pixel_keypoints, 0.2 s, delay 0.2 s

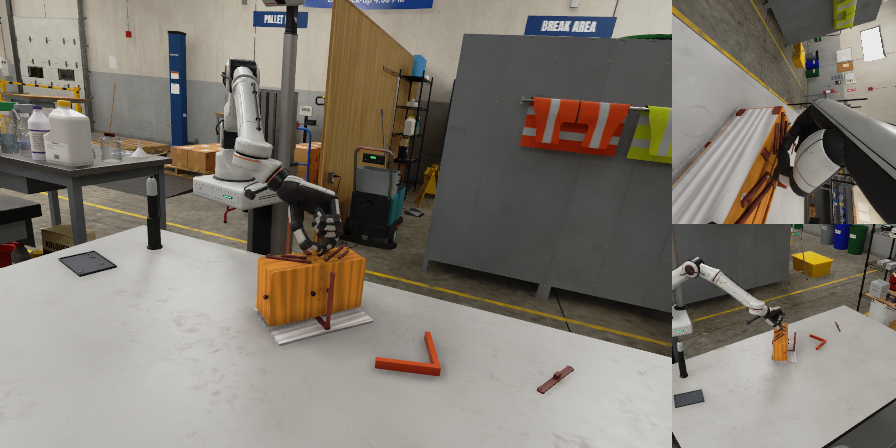R -31 68 930, 25 93 -28, 85 -8 52, 0, tips 25 55 154, 26 77 156, 9 62 101, -14 58 90, -29 56 81. Base. Camera 503, 10 -95 -30

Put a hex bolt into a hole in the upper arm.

R473476511483541500490539500t500500499i500499500m500500500r500500501l499500501 B500500500
